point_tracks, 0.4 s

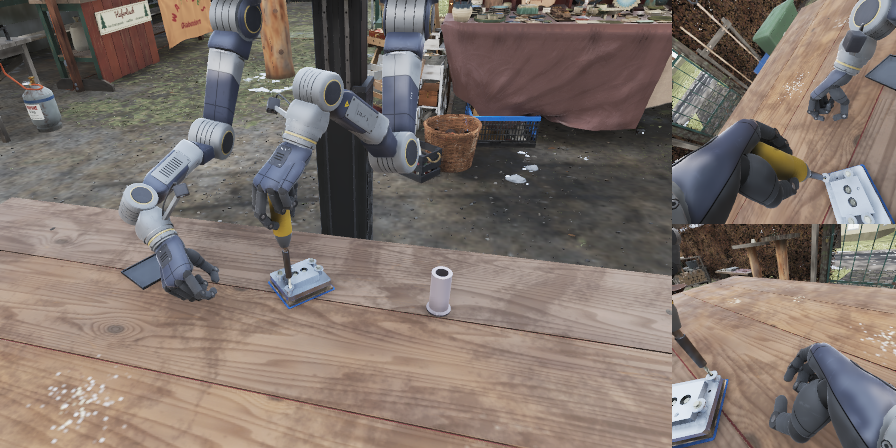R -237 130 947, 70 57 43, 9 53 -84, 11, tips 17 28 107, 18 65 108, 7 43 74, -10 40 66, -21 39 60. L -102 -14 867, 9 83 55, 71 -44 55, 27, tips 15 -25 124, 24 -67 125, 6 -67 125, -11 -43 56, -22 -42 51. Base. Camera 662, -4 -84 -54
0: (166.1, 255.1, 0.895)
1: (217.9, 282.6, 0.960)
2: (216.0, 292.5, 0.934)
3: (0.017, 0.028, 0.107)
4: (0.018, 0.065, 0.108)
5: (0.007, 0.043, 0.074)
6: (-0.010, 0.040, 0.066)
7: (-0.021, 0.039, 0.060)
10: (268.5, 156.0, 0.802)
11: (289.2, 209.9, 0.881)
12: (269.4, 221.0, 0.854)
13: (0.015, -0.025, 0.124)
14: (0.024, -0.067, 0.125)
15: (0.006, -0.067, 0.125)
16: (-0.011, -0.043, 0.056)
17: (-0.022, -0.042, 0.051)
base: (0.000, 0.000, 0.000)

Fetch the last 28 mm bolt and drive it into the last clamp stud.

0: (166.3, 255.0, 0.895)
1: (218.0, 282.5, 0.960)
2: (216.1, 292.3, 0.934)
4: (0.017, 0.065, 0.108)
5: (0.007, 0.043, 0.075)
6: (-0.010, 0.040, 0.065)
10: (268.1, 153.8, 0.800)
11: (285.7, 209.8, 0.874)
12: (272.1, 217.3, 0.856)
13: (0.018, -0.055, 0.114)
14: (0.021, -0.051, 0.120)
15: (0.007, -0.055, 0.120)
17: (-0.021, -0.041, 0.051)
